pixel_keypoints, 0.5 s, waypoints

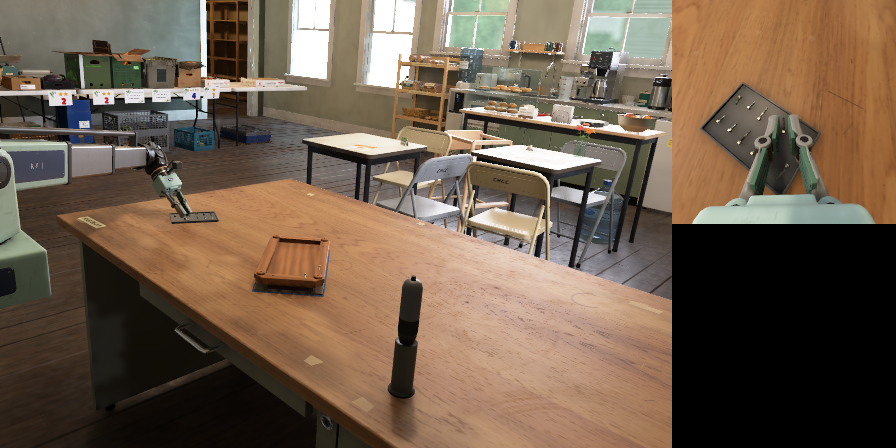R -489 -40 1810, 56 81 -16, -56 22 -80, 11. Base. Camera 578, 6 -95 -31

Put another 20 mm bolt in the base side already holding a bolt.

R326446509351481502345484502
